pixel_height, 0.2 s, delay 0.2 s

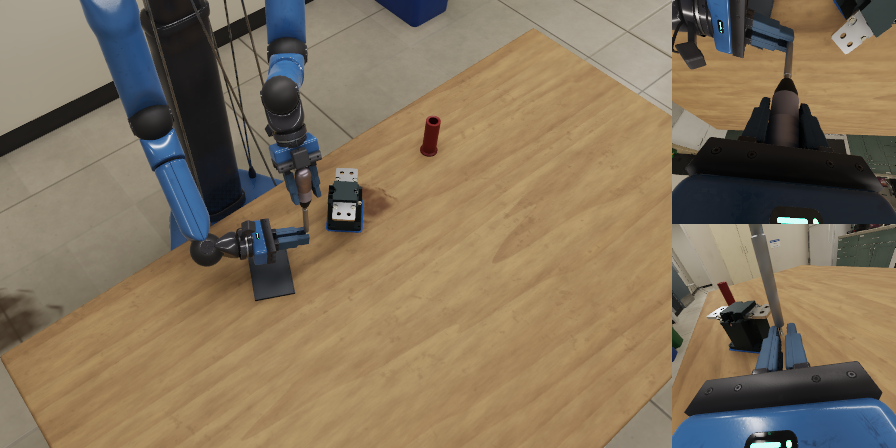R -85 1265 873, 96 11 25, 25 0 -97, 11. L -72 1105 872, 20 88 -42, 91 -1 41, 39. Base. Camera 1359, -1 81 58, 100 1 0

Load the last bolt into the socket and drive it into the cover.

R300235094500500500501 L305192259500500500462
